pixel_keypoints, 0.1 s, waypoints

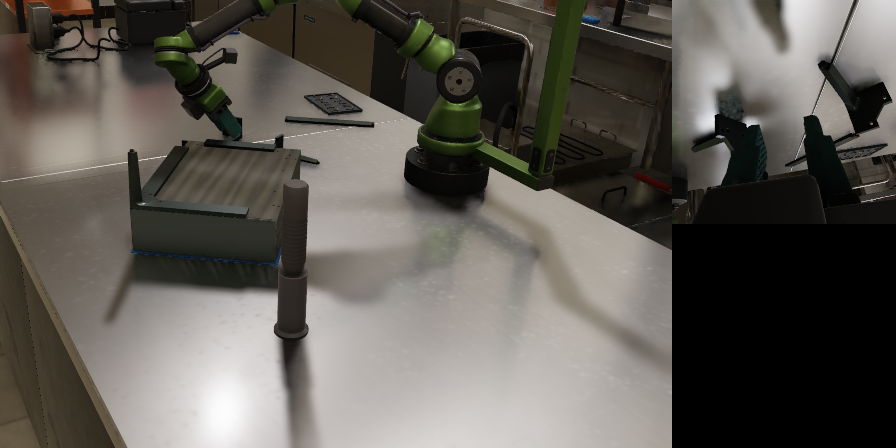R -221 -201 1581, 37 52 77, -67 -42 61, 32. Camera 604, 5 -89 -44

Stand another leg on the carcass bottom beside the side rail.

R363304514399358522380348517
